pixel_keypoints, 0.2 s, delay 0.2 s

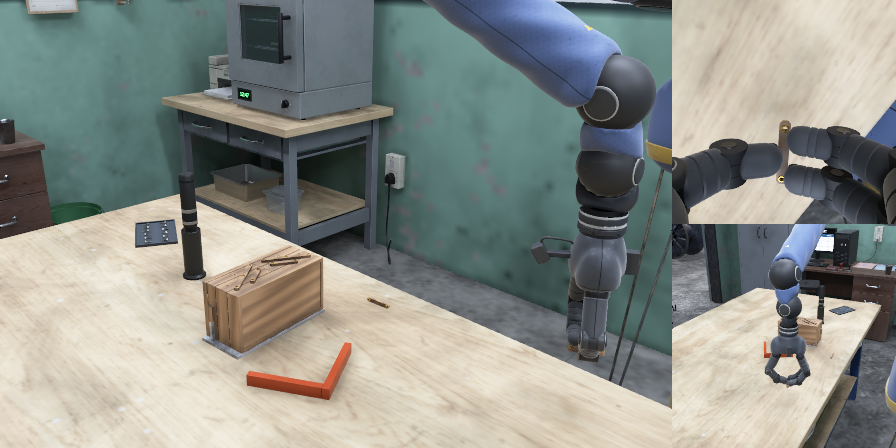R 349 175 900, 2 94 34, 30 -33 89, 1, tips 0 -13 159, 15 11 160, -15 11 160. Base. Camera 593, 0 -93 -37

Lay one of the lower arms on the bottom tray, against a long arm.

R691509545686630541685622537t500504497i500497499m500497499
